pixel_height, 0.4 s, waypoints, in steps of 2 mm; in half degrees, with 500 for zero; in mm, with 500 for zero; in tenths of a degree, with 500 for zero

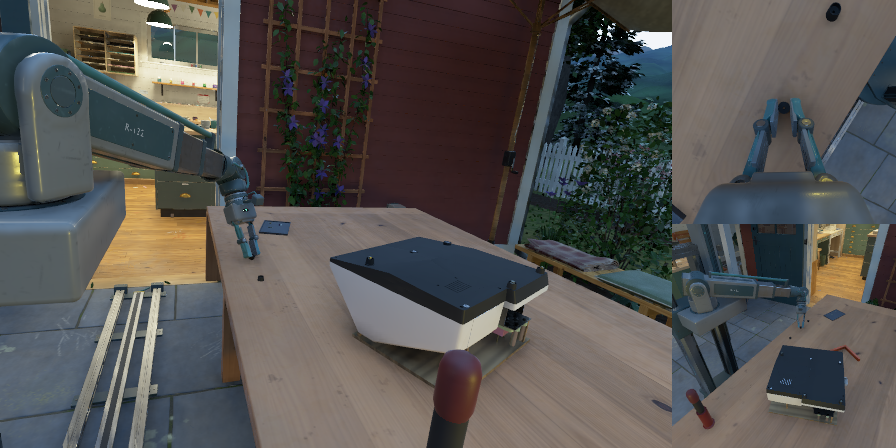R -195 378 1016, 37 88 -31, -64 0 -77, 15. Base. Camera 1163, 3 26 96, 100 -10 0

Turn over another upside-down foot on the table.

R251249394526500531494
